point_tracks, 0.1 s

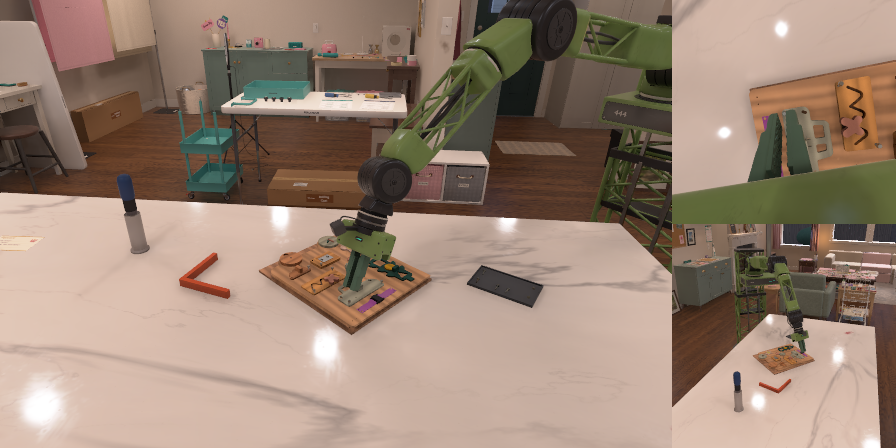R 29 139 913, -28 95 14, -74 -31 60, 8. Base. Camera 593, 0 -89 -45
0: (365.7, 235.3, 0.896)
1: (354.3, 292.2, 0.904)
2: (344.0, 286.8, 0.921)
base: (0.000, 0.000, 0.000)

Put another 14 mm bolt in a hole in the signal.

0: (365.8, 228.3, 0.889)
1: (355.0, 286.1, 0.896)
2: (343.5, 280.3, 0.915)
